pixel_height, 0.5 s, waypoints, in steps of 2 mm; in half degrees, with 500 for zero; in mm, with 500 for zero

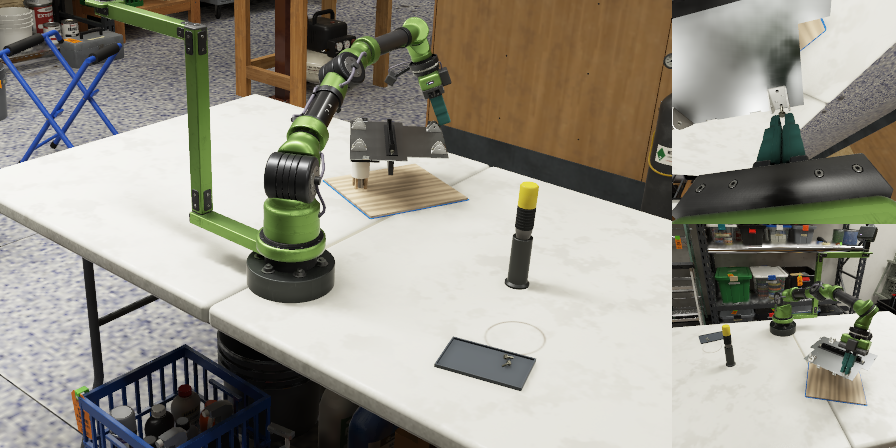R 277 698 2077, 39 92 -2, 3 1 100, 6. Camera 1618, 1 43 90, 100 -3 0

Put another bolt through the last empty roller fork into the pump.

R442119458500500500494
